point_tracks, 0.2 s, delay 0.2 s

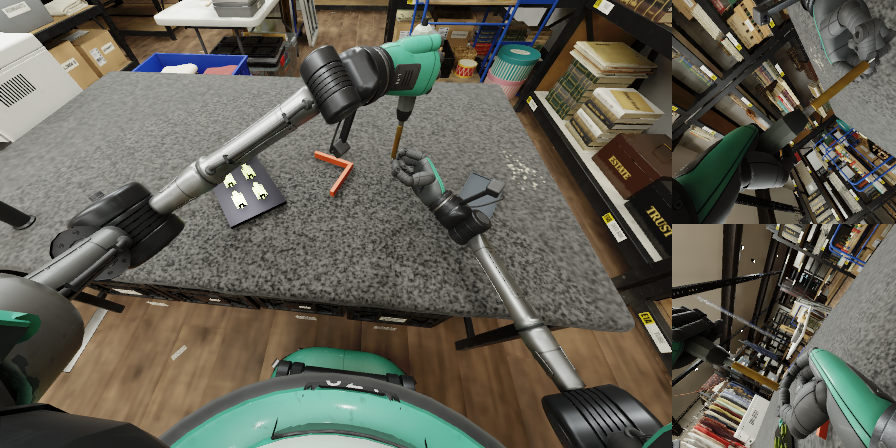R 117 -141 509, -95 -28 -11, 18 -83 52, 0, tips 18 41 106, 19 53 107, 6 45 63, -10 44 56, -22 42 51. L 129 -286 402, 18 -79 59, -98 -21 2, 0, tips 34 -64 103, 20 -40 66, 5 -39 66, -10 -35 61, -22 -33 58. Base. Camera 508, -2 -55 -83
0: (437.7, 175.4, 0.522)
1: (387.9, 162.2, 0.504)
2: (388.4, 155.9, 0.514)
3: (0.018, 0.041, 0.106)
4: (0.019, 0.053, 0.107)
5: (0.006, 0.045, 0.063)
6: (-0.010, 0.044, 0.056)
7: (-0.022, 0.042, 0.051)
10: (410.4, 89.1, 0.331)
11: (403.7, 57.1, 0.402)
12: (415.0, 59.3, 0.402)
13: (0.034, -0.064, 0.103)
14: (0.020, -0.040, 0.066)
15: (0.005, -0.039, 0.066)
16: (-0.010, -0.035, 0.061)
17: (-0.022, -0.033, 0.058)
base: (0.000, 0.000, 0.000)

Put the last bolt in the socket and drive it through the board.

0: (437.4, 175.8, 0.521)
1: (387.4, 161.2, 0.505)
2: (388.3, 154.9, 0.515)
3: (0.019, 0.045, 0.104)
4: (0.019, 0.049, 0.105)
6: (-0.010, 0.044, 0.055)
7: (-0.022, 0.042, 0.050)
10: (410.6, 88.3, 0.330)
11: (403.7, 56.6, 0.402)
12: (415.1, 58.7, 0.401)
13: (0.034, -0.065, 0.102)
14: (0.021, -0.048, 0.058)
15: (0.006, -0.046, 0.059)
16: (-0.010, -0.042, 0.054)
17: (-0.022, -0.039, 0.048)
